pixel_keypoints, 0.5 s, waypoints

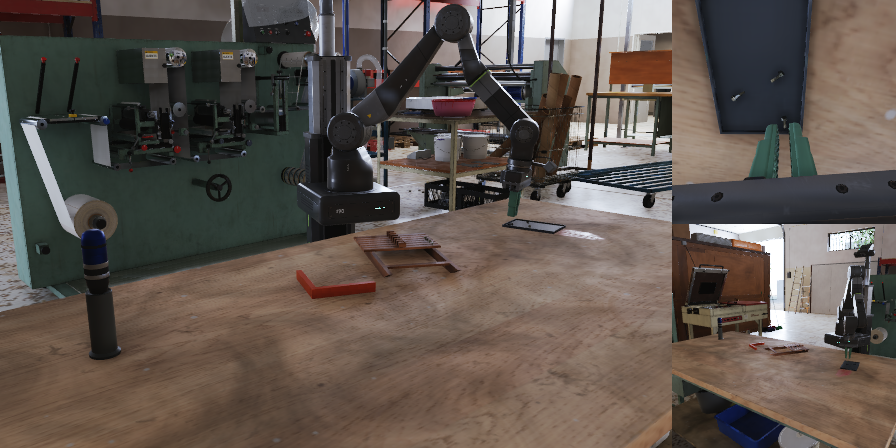R 502 -35 1775, -7 96 27, -54 19 -82, 10. Base. Camera 420, -1 -97 -23

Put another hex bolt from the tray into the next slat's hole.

R683432501
